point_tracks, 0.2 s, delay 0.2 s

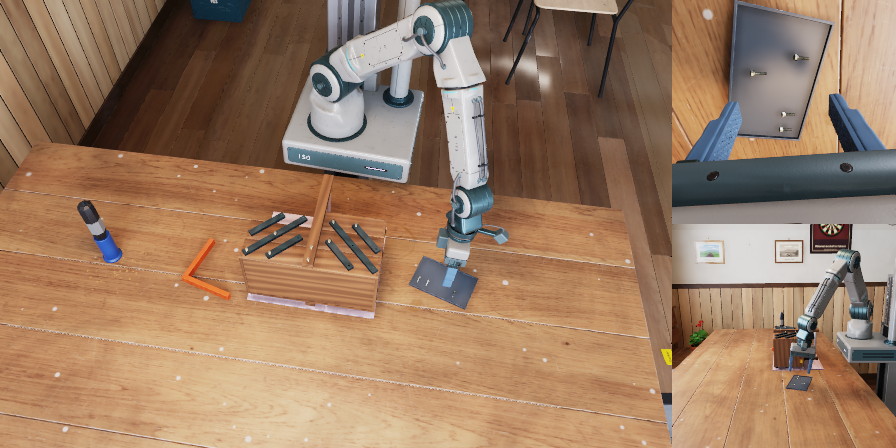R 269 106 1312, -8 70 71, -19 68 -70, 76. Base. Camera 1937, 0 -60 -80
0: (459.2, 232.6, 1.227)
1: (448.4, 252.8, 1.346)
2: (446.4, 282.6, 1.278)
base: (0.000, 0.000, 0.000)

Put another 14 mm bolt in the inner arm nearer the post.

0: (471.9, 213.8, 1.222)
1: (450.5, 248.1, 1.312)
2: (461.2, 264.8, 1.262)
